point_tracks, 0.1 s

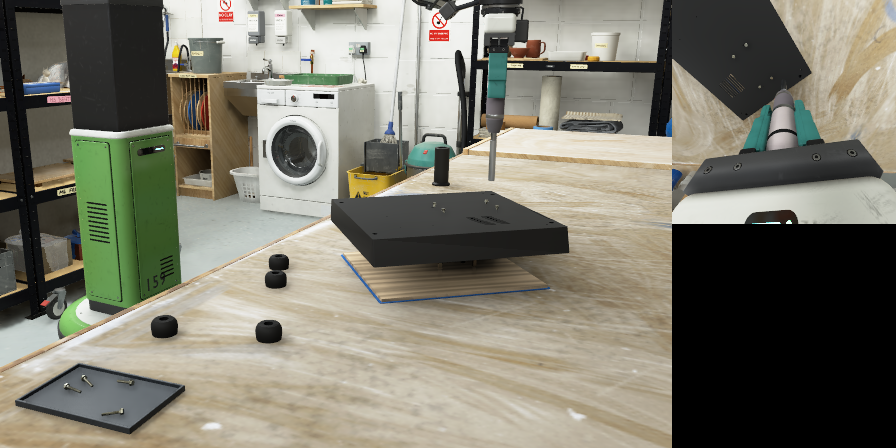R 273 -228 1180, 1 97 26, 21 -25 94, 31. Base. Camera 375, 0 -97 -26
0: (499.3, 15.3, 1.150)
1: (495.7, 90.1, 1.156)
2: (495.6, 88.0, 1.204)
base: (0.000, 0.000, 0.000)

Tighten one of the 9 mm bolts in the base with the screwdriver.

0: (502.9, 15.1, 1.122)
1: (499.3, 91.0, 1.143)
2: (500.2, 90.1, 1.162)
